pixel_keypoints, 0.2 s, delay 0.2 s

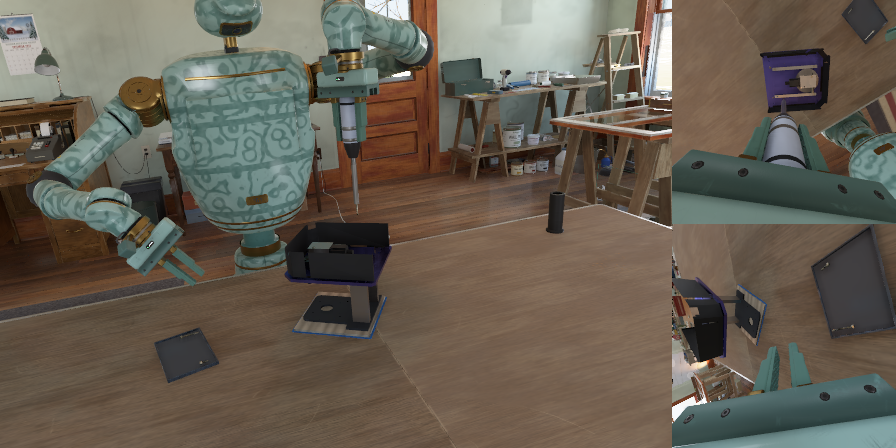R -292 106 975, 73 64 25, -65 76 -6, 15. L 29 -175 926, 8 94 32, -83 -12 55, 36. Base. Camera 537, -9 -94 -34

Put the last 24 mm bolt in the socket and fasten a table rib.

R315528494359587507349602492 L522299515516391510536392519 B500500500
